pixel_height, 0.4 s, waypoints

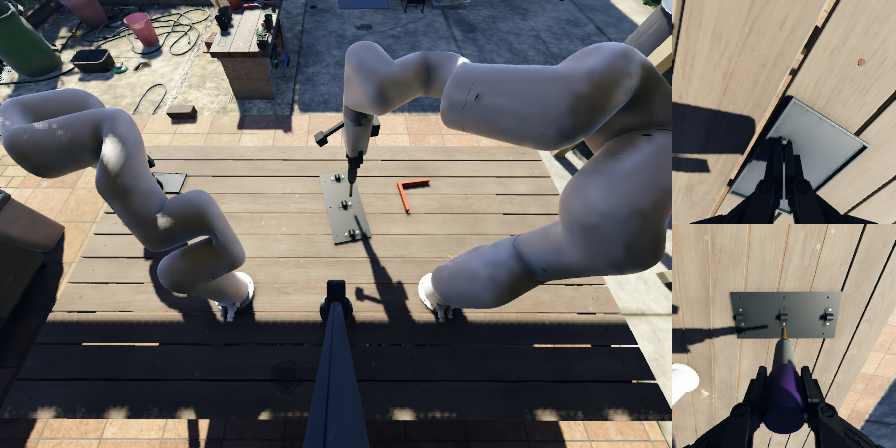R 51 521 487, -2 100 0, -20 -1 98, 34. L -718 760 576, 2 100 1, -49 0 87, 2. Camera 788, 0 89 46, 100 0 0

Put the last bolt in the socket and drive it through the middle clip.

R353148285499536509466 L151176063500508498498
